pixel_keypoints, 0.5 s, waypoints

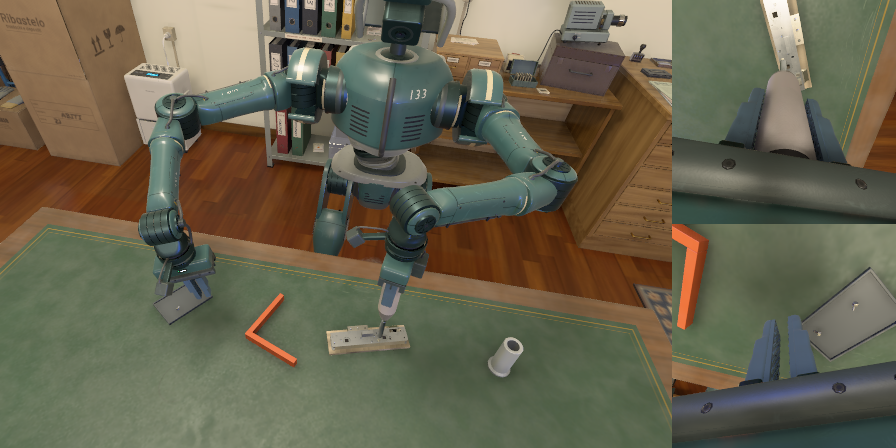R -296 150 866, 12 69 71, -97 23 -6, 10. L 104 128 745, -8 72 69, 35 -63 69, 37. Base. Camera 796, 6 -73 -68

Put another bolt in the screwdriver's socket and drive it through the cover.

R327561547348607546335606548 L566534499556584494550612504 B500500500
